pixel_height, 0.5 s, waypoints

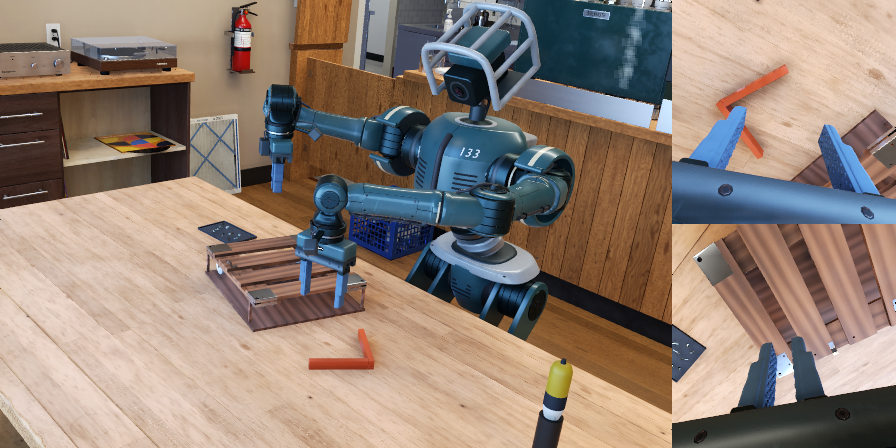R -96 554 1659, 0 100 0, 22 0 -97, 16. L 26 649 1296, 0 100 0, -83 -1 56, 70. Base. Camera 803, 3 36 93, 100 -8 0

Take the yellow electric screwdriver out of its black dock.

R276185249 L410312192500434500500
